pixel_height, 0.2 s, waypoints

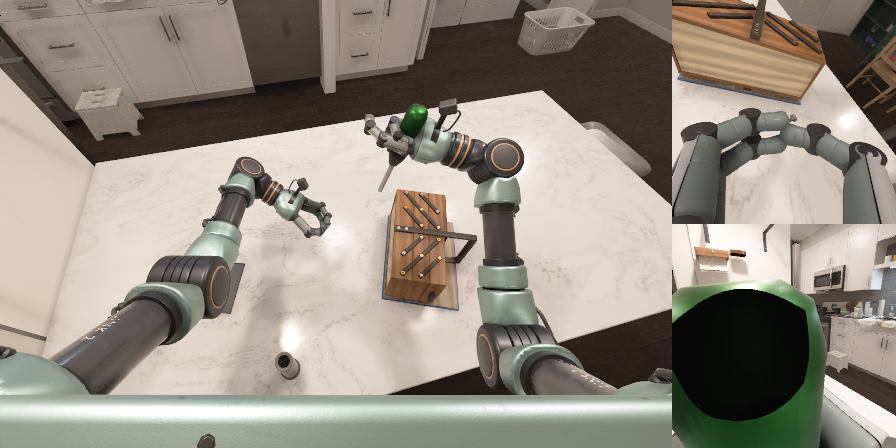R 55 331 441, -95 -16 28, 29 -2 96, 0, tips 0 7 136, 12 -30 59, -12 -31 60. L -21 626 406, 82 48 -31, -19 -28 -94, 0, tips 0 6 128, 12 -4 129, -12 -5 130. Base. Head 0 56. Camera 785, 0 83 56, 100 0 0

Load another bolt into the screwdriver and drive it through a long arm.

R366120455499501499500t500507497i496542462m503542460 L343221177478482491500t500500500i500500500m500500500 B500500500 E500500
